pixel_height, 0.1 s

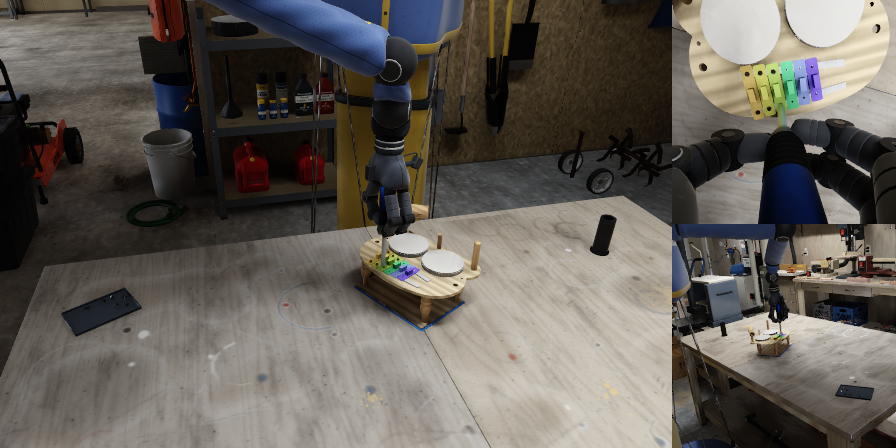R 104 598 1020, -2 100 -6, 44 -5 -90, 11, tips 0 -19 157, 15 15 159, -15 14 159. Base. Camera 793, 0 50 87, 100 0 0

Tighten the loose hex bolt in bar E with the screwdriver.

R383228195500500500490t500515491i500486492m500490496 B500500500
